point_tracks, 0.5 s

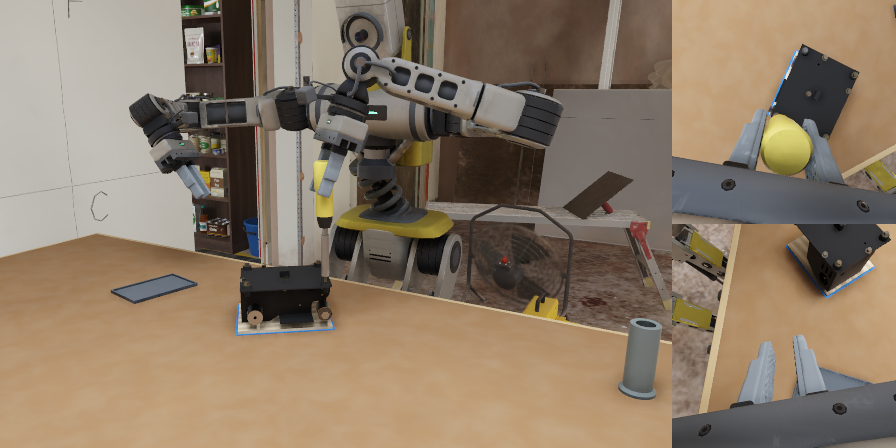R -287 -68 1230, 56 83 -5, -25 11 -96, 20. L -25 -62 971, -33 94 11, -34 -22 91, 34. Base. Camera 418, 0 -97 -23
0: (169.3, 144.5, 1.236)
1: (204.4, 190.3, 1.249)
2: (195.6, 191.5, 1.211)
10: (343.5, 117.8, 0.958)
11: (315.1, 183.7, 0.996)
12: (325.3, 189.0, 0.946)
base: (0.000, 0.000, 0.000)

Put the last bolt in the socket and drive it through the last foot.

0: (169.4, 144.5, 1.236)
1: (204.4, 190.3, 1.249)
2: (195.6, 191.4, 1.211)
10: (343.7, 120.8, 0.960)
11: (316.2, 187.0, 0.993)
12: (324.6, 191.4, 0.952)
